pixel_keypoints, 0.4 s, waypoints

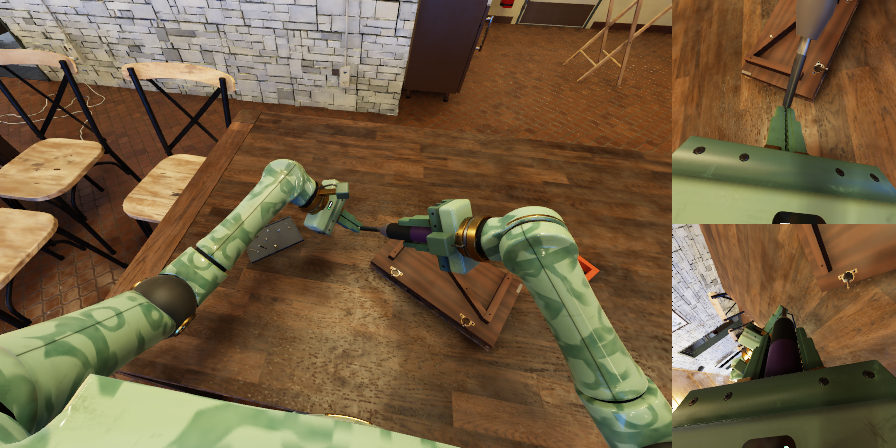R 138 16 532, -55 -4 83, 27 94 22, 33. L 46 5 657, 69 43 58, -38 90 -21, 2. Base. Camera 1396, 0 -61 -79

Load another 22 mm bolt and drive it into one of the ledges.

R634512479571492489577524482 L479462493512512490519486498 B500500500
